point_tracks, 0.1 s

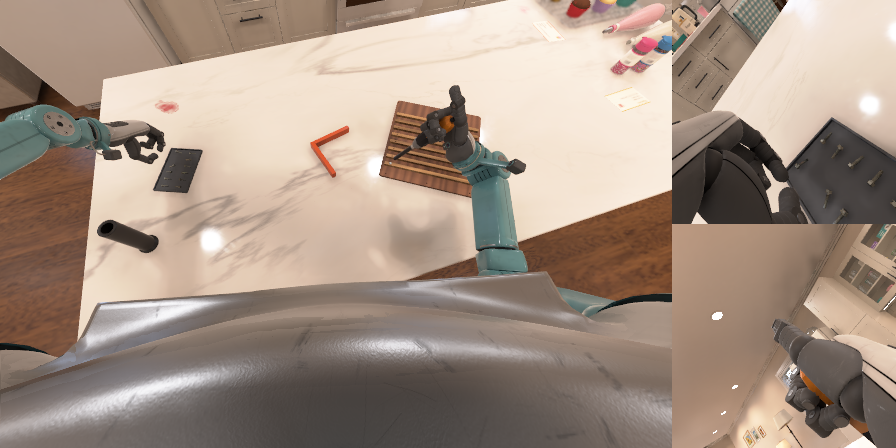R 153 -166 411, -88 29 -38, -26 -96 -12, 0, tips 67 94 79, 22 40 69, 5 34 57. L -494 -193 626, 0 37 93, -21 91 -37, 2, tips 18 -34 106, 19 -60 108, 6 -44 74. Base. Head -4 68. Camera 550, 0 -38 -93
0: (462.1, 124.6, 0.456)
1: (419.7, 138.0, 0.412)
2: (417.4, 127.0, 0.410)
3: (0.067, 0.094, 0.079)
4: (0.022, 0.040, 0.069)
5: (0.005, 0.034, 0.057)
10: (120.2, 119.5, 0.515)
11: (156.2, 157.1, 0.622)
12: (160.2, 150.8, 0.630)
13: (0.018, -0.034, 0.106)
14: (0.019, -0.060, 0.108)
15: (0.006, -0.044, 0.074)
base: (0.000, 0.000, 0.000)
head: (-0.068, 1.186)

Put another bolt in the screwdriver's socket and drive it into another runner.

0: (463.0, 123.3, 0.453)
1: (420.2, 136.8, 0.409)
2: (417.9, 125.8, 0.407)
3: (0.063, 0.096, 0.079)
4: (0.022, 0.043, 0.063)
5: (0.005, 0.039, 0.055)
10: (120.2, 119.6, 0.515)
11: (156.3, 157.2, 0.622)
12: (160.2, 150.9, 0.630)
15: (0.006, -0.044, 0.073)
